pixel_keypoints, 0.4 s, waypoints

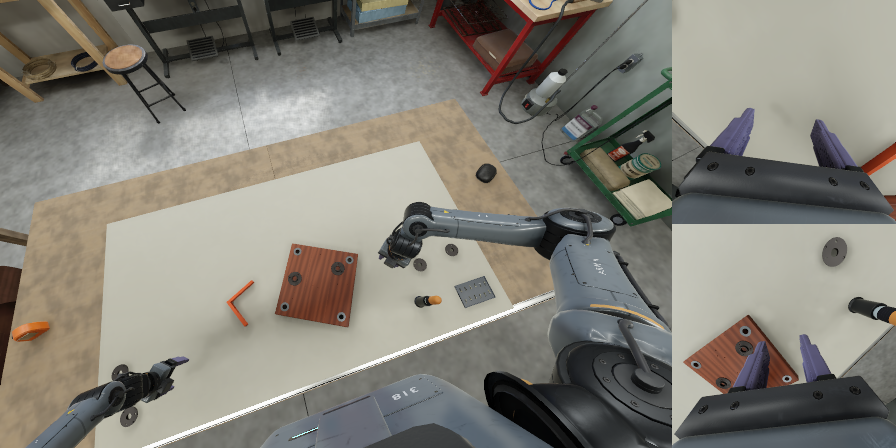R 189 127 802, -1 36 93, 84 50 -19, 44. L -576 538 807, 0 36 93, 36 -87 34, 80. Base. Camera 1023, 0 -36 -93

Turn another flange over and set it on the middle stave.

R560539500 L312739497347701498329747498
